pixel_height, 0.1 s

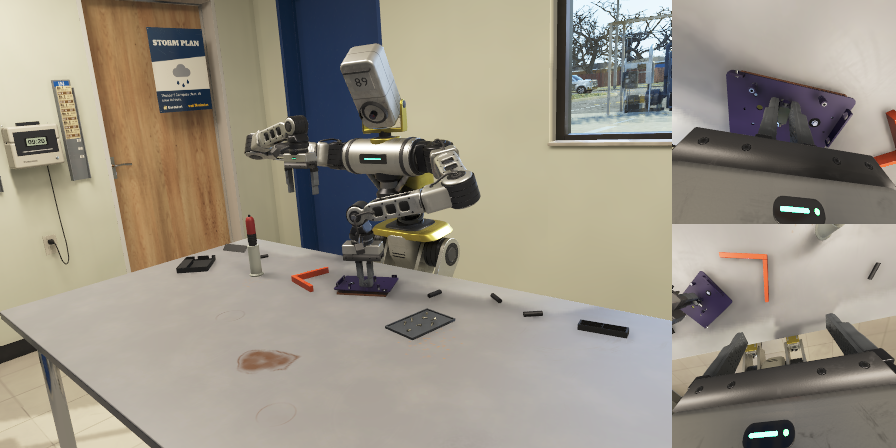R -132 269 1680, 0 100 -1, -71 1 70, 110. L 44 516 1432, 3 100 5, -94 1 34, 16. Base. Camera 549, -2 23 97, 100 9 0

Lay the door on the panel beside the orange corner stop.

R302189280 L365280033500500500484 B500500500
